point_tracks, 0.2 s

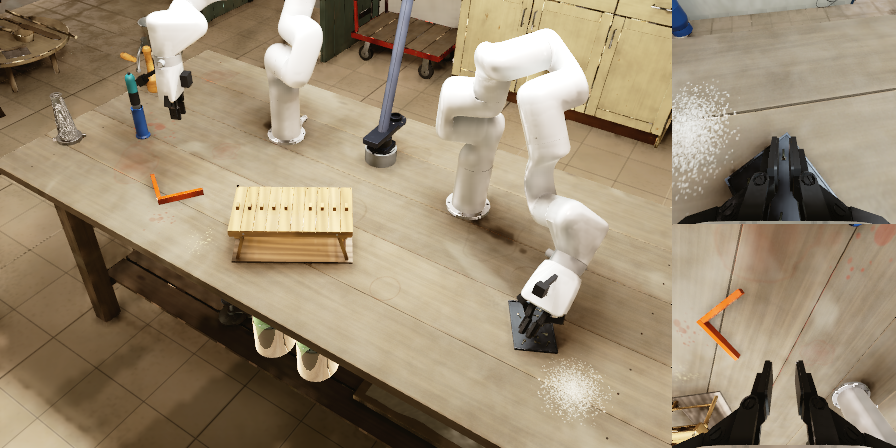R -463 -336 1803, 0 76 65, 19 -64 74, 24. L 434 228 1381, -50 87 6, -72 -45 52, 10. Camera 1126, 0 -76 -65
0: (169.2, 70.1, 1.725)
1: (173.3, 111.7, 1.787)
2: (179.1, 104.1, 1.820)
10: (556.8, 278.9, 1.374)
11: (523.0, 321.5, 1.389)
12: (535.0, 328.7, 1.373)

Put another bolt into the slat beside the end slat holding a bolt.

0: (169.2, 70.0, 1.725)
1: (173.3, 111.6, 1.787)
2: (179.2, 104.0, 1.820)
10: (557.1, 280.9, 1.378)
11: (523.2, 323.2, 1.393)
12: (535.1, 330.5, 1.377)
